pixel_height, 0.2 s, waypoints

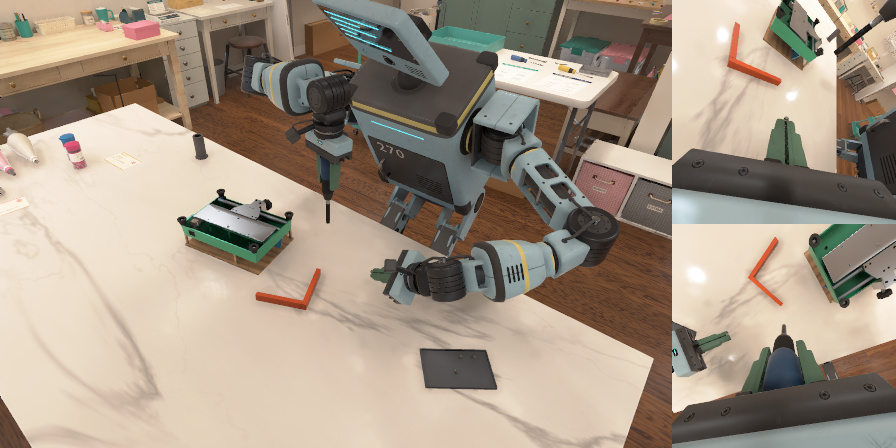R -15 548 891, -1 100 -1, -64 0 77, 34. L 102 724 760, -57 53 63, 44 -45 78, 2. Base. Camera 827, 0 60 80, 100 -1 0

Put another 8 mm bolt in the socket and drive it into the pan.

R337182281500500500466 L367263107499511528499 B500500500
